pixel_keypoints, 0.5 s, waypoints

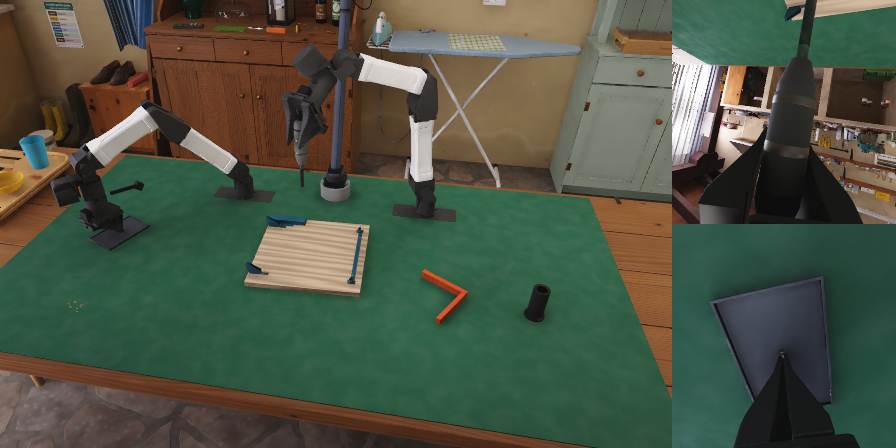R -648 14 1534, 1 81 58, 83 32 -45, 1. L -104 -208 1310, -50 82 -29, 82 33 -47, 35. Camera 916, 0 -82 -58

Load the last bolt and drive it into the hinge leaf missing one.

R273444490282495489285496492 L482326500465381502452375498
